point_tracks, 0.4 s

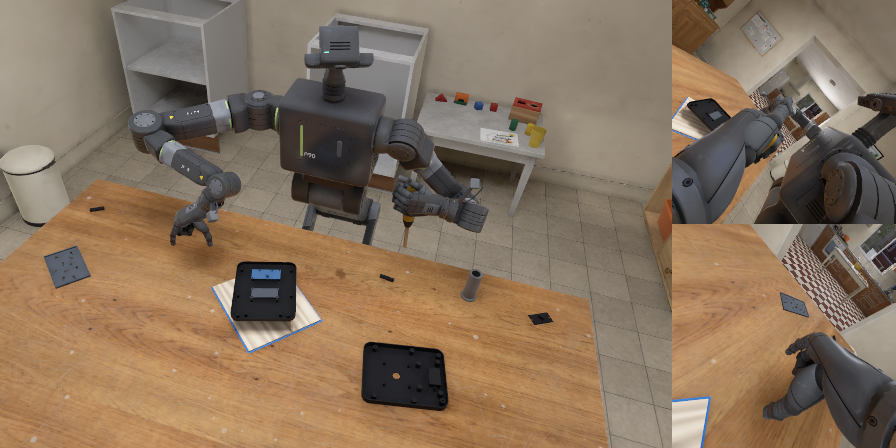R -417 53 1459, -7 76 64, -100 -2 -8, 61, tips 15 -5 124, 15 98 125, 6 43 74, -10 40 66, -21 39 59. L 171 -118 1389, -61 -61 52, 77 -28 57, 0, tips 66 -95 79, 22 -46 81, 5 -42 78, -11 -42 77, -29 -48 76. Base. Camera 1126, 7 -76 -65
0: (185.4, 208.9, 1.382)
1: (204.7, 241.7, 1.462)
2: (175.9, 241.1, 1.455)
3: (0.015, -0.005, 0.124)
4: (0.015, 0.098, 0.125)
5: (0.006, 0.043, 0.074)
6: (-0.010, 0.040, 0.066)
7: (-0.021, 0.039, 0.059)
10: (428.0, 205.7, 1.327)
11: (399.9, 179.1, 1.394)
12: (394.7, 180.8, 1.383)
13: (0.066, -0.095, 0.079)
14: (0.022, -0.046, 0.081)
15: (0.005, -0.042, 0.078)
16: (-0.011, -0.042, 0.077)
17: (-0.029, -0.048, 0.076)
base: (0.000, 0.000, 0.000)

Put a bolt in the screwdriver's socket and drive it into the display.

0: (185.3, 208.8, 1.382)
1: (204.5, 241.7, 1.462)
2: (175.8, 241.0, 1.456)
7: (-0.021, 0.039, 0.060)
10: (427.7, 205.2, 1.326)
11: (399.6, 178.9, 1.394)
12: (394.5, 180.6, 1.383)
13: (0.065, -0.096, 0.080)
14: (0.022, -0.046, 0.077)
15: (0.005, -0.042, 0.074)
16: (-0.012, -0.042, 0.073)
17: (-0.029, -0.048, 0.075)
base: (0.001, -0.106, 0.000)
